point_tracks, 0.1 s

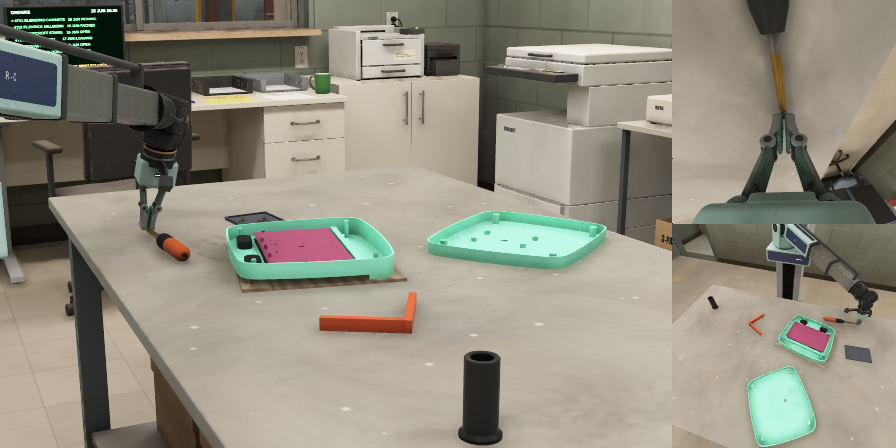R -375 -5 1942, -22 91 35, -90 -6 -43, 2. Base. Camera 473, -1 -97 -23
0: (156.1, 164.5, 1.900)
1: (151.8, 220.9, 1.947)
2: (141.0, 220.3, 1.938)
base: (0.000, 0.000, 0.000)

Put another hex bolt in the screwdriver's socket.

0: (168.2, 168.6, 1.904)
1: (152.3, 222.5, 1.948)
2: (142.8, 220.5, 1.938)
